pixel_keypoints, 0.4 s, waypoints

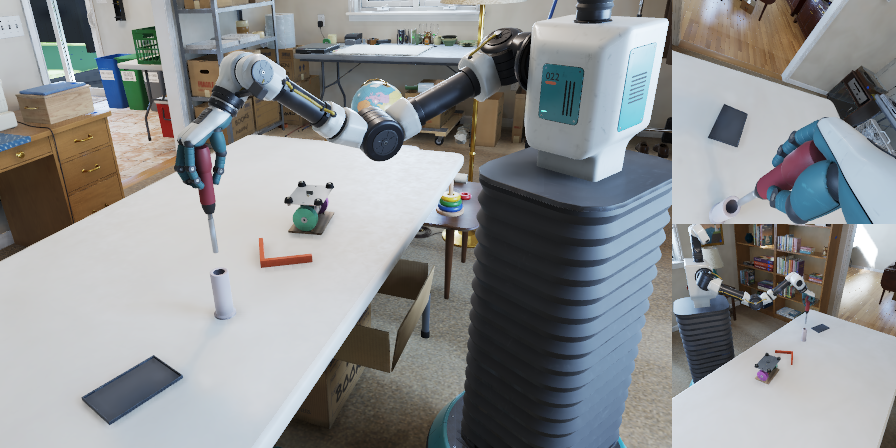R -253 -86 1064, 4 94 35, -81 23 -54, 22, tips 15 29 124, 24 63 125, 7 68 126, -10 43 56, -22 42 50. Base. Camera 682, -4 -90 -43

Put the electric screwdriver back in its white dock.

R366365514379453509366457517t501521493i498492497m500487495r500500500l501499501 B500500500
